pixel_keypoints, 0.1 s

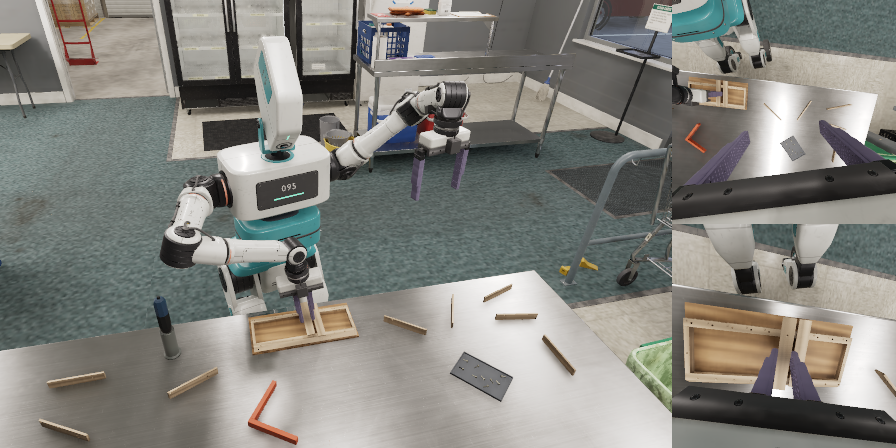R -90 283 1367, 10 81 58, 97 -22 13, 23. L 270 -94 1205, -3 83 55, 88 -25 42, 128. Base. Camera 1035, 3 -83 -55

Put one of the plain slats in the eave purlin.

R464594501467638502473635500 B500500500
